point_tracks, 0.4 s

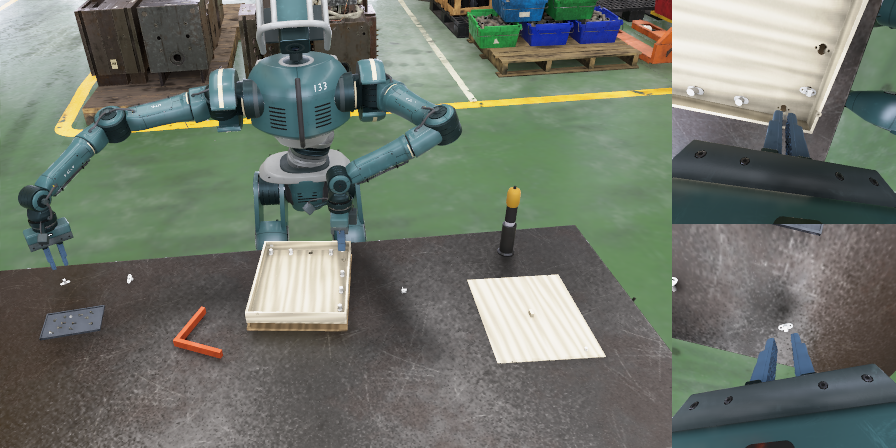R -773 108 1650, 4 84 55, -82 34 -46, 21. L 16 59 1655, 5 84 55, 6 -55 83, 7. Base. Camera 1035, -4 -83 -55
0: (44.5, 225.9, 1.584)
1: (65.5, 259.0, 1.659)
2: (50.2, 264.5, 1.640)
10: (339.0, 207.6, 1.590)
11: (341.0, 241.3, 1.666)
12: (340.5, 246.8, 1.644)
base: (0.000, 0.000, 0.000)

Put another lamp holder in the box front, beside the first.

10: (340.6, 217.3, 1.605)
11: (342.5, 250.9, 1.679)
12: (342.2, 255.1, 1.662)
